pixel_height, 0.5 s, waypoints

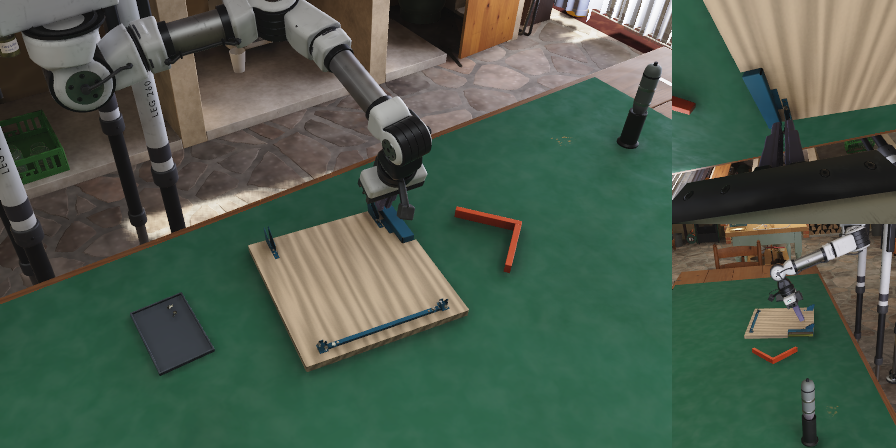R 92 820 969, -10 91 40, -92 7 -39, 5. Base. Camera 896, 0 67 74, 100 0 0

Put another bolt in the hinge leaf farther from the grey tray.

R382211055500501500501 B500500500
